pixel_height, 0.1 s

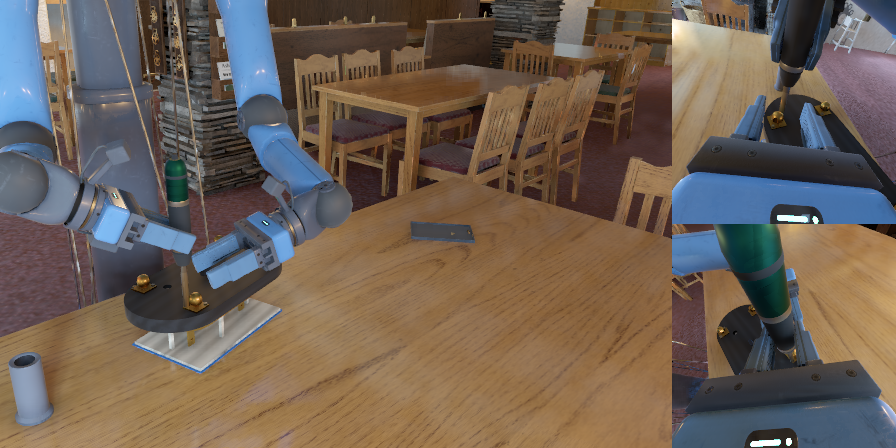R -209 355 793, 77 48 42, 46 2 -89, 30. L -177 416 816, -80 29 -53, -56 -1 83, 50. Base. Camera 573, 1 38 92, 100 -3 0

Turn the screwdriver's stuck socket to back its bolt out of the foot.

R181236217497499500470 L208268157500500500500 B500500500
